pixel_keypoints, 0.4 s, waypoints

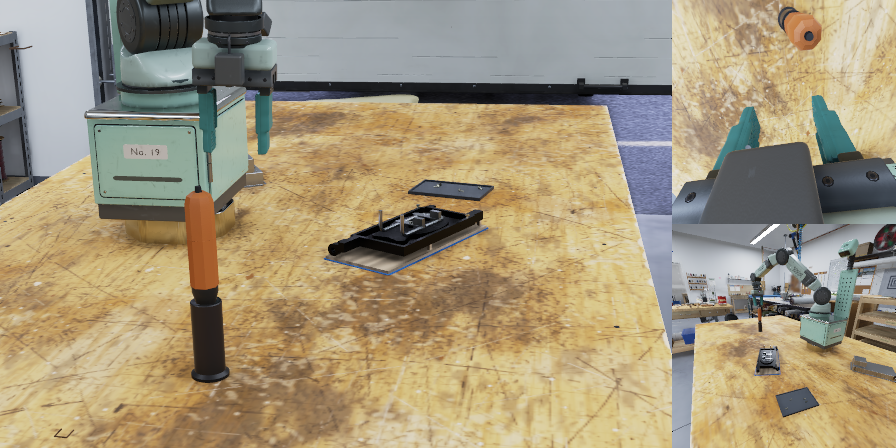R -122 -101 1286, -1 94 33, -100 -4 8, 56. Camera 570, -2 -95 -30

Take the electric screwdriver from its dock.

R354265466391418461330415467
